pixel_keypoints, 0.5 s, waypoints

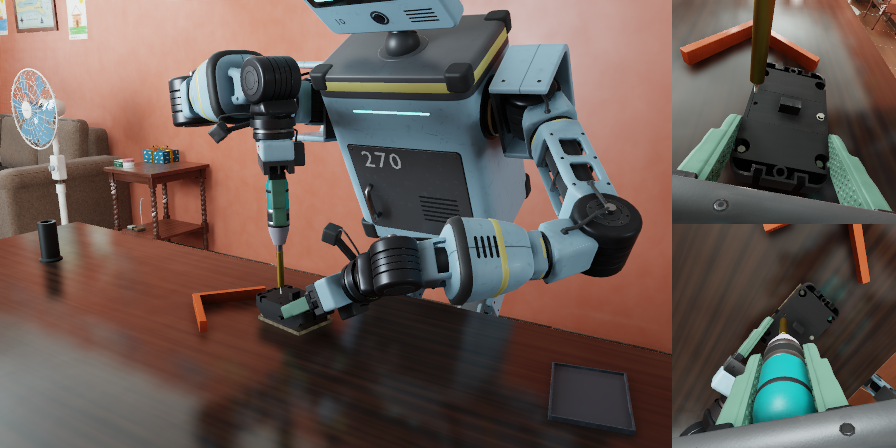R -92 -15 970, 3 97 25, -19 -24 95, 35. L -46 131 1008, -63 34 70, 69 -18 70, 74. Base. Camera 414, -1 -97 -25

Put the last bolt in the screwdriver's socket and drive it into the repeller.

R437380503442496520441491486 L518587500489607497453627503
